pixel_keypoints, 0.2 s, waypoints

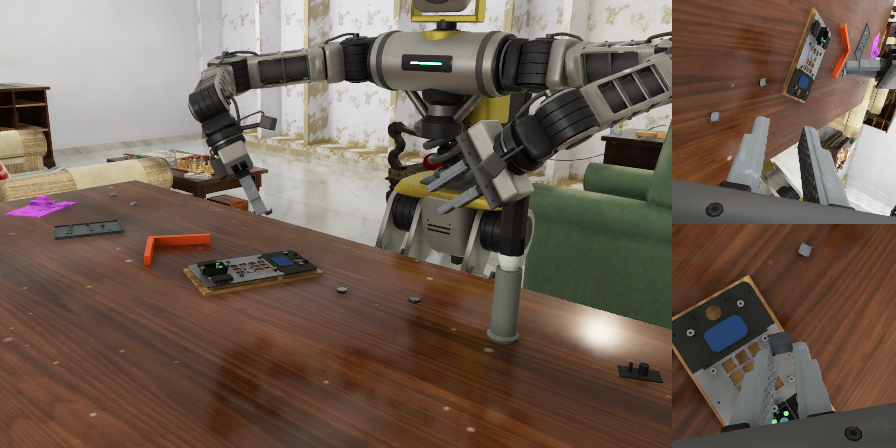R -140 -29 1157, 43 90 8, 13 2 -99, 16. L 154 -40 914, -63 43 65, -39 -90 22, 25. Base. Camera 1194, 2 -96 -28

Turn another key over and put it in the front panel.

R393407497407500506409504512 L690410483617467478637503484
